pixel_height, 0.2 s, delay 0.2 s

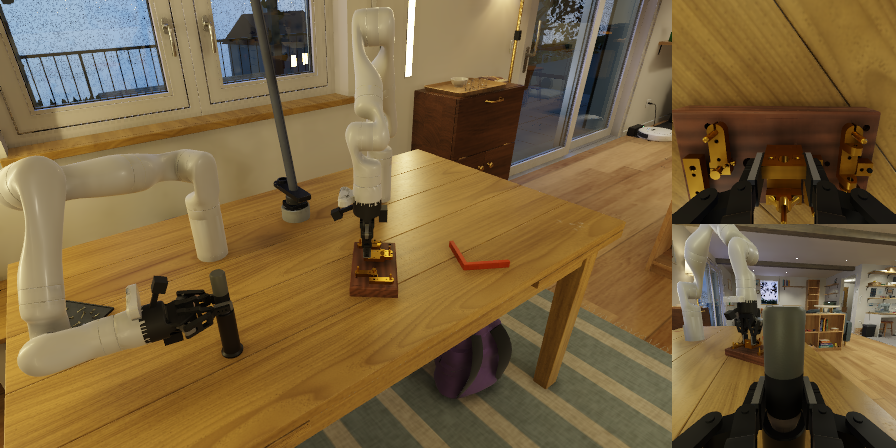R -259 550 682, 91 -1 42, 42 -1 -91, 31. L 68 608 987, 0 100 0, 8 0 100, 35. Camera 687, -1 48 88, 100 3 0

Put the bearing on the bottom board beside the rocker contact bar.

R218302137500500500490 L366246077500500500490
